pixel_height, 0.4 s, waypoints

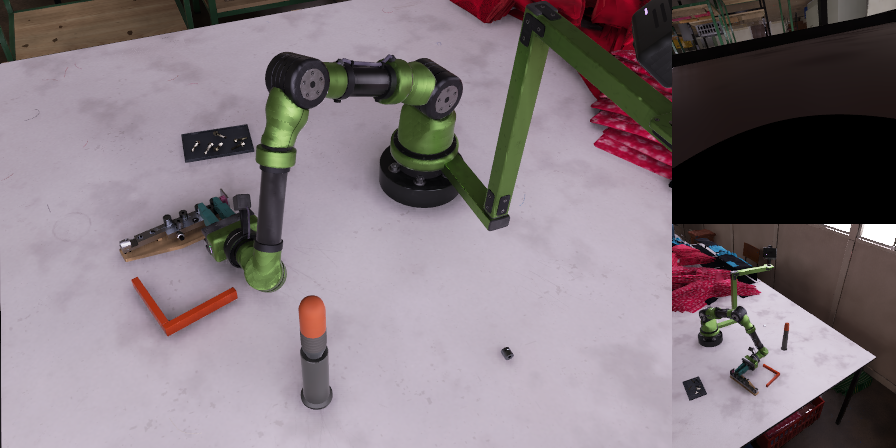R -238 814 868, -54 13 83, -84 1 -55, 19. Camera 858, -1 70 71, 100 1 0

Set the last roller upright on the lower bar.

R212204068500496500500
